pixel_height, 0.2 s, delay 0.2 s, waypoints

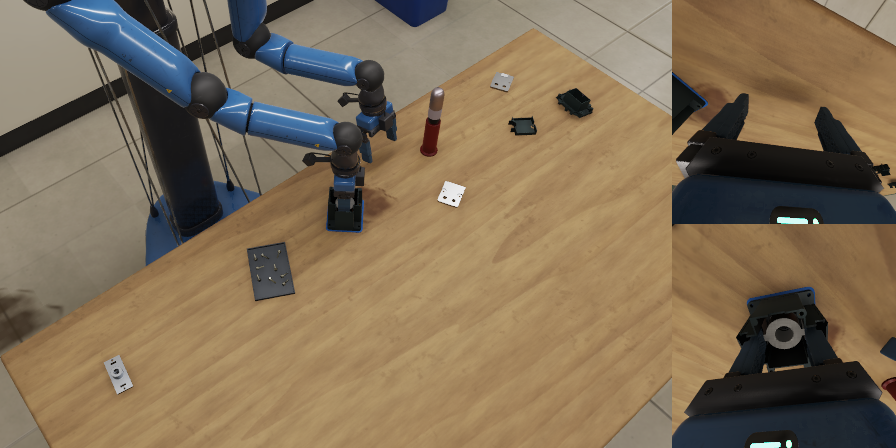R 14 1300 1004, 0 100 -1, 6 1 100, 55. L 108 1305 1190, 16 98 -14, 65 0 76, 94. Base. Camera 1359, -1 81 58, 100 1 0

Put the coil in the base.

R344200059500500499504 L378145054500500499500
